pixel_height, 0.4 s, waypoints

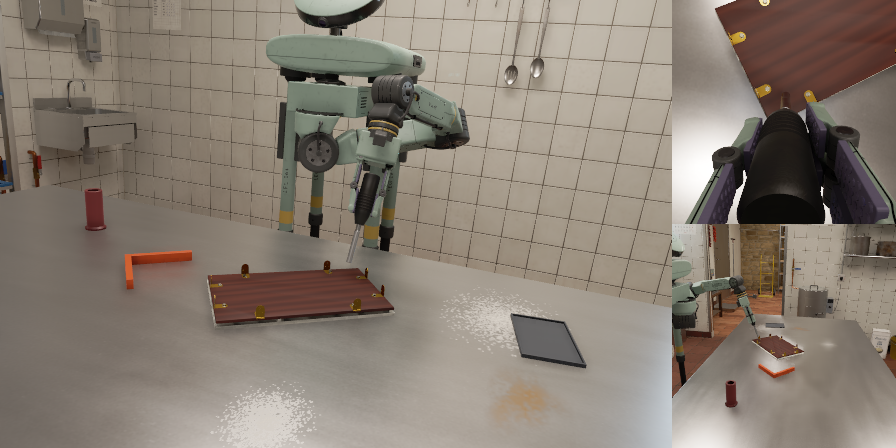R 78 252 982, -17 92 -34, -98 -13 15, 34. Base. Camera 403, 2 29 96, 100 -8 0

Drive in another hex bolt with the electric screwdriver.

R354202157514464512467
